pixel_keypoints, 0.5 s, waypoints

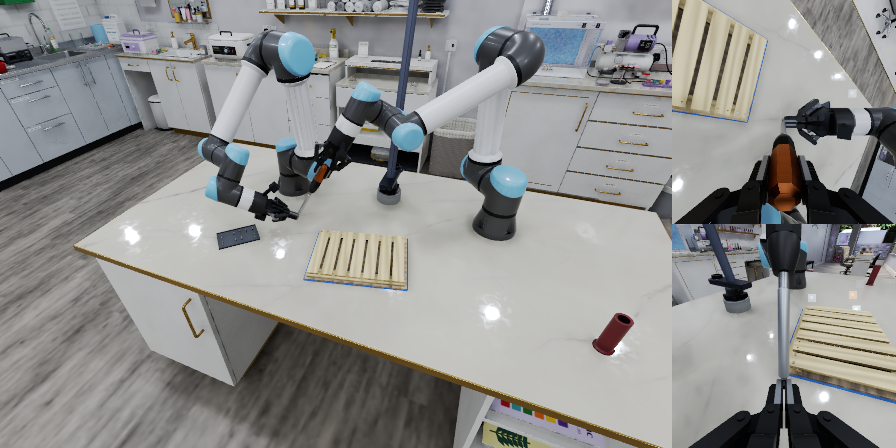R -157 -33 1231, 88 30 36, 12 60 -79, 2. L -42 -178 1140, -48 74 47, -87 -32 -38, 29. Camera 805, -3 -80 -60

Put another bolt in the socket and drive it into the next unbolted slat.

R425461492455482495455484502 L504372501482416503490421497
